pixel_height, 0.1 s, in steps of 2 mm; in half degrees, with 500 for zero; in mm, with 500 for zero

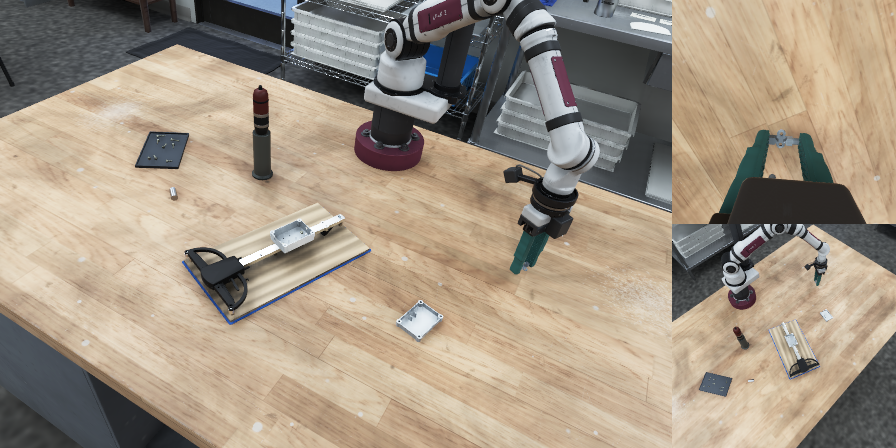R 398 636 653, 1 100 0, -85 1 -53, 29. Camera 1448, 5 66 75, 100 -8 0

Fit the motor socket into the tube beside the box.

R494253409500498502494
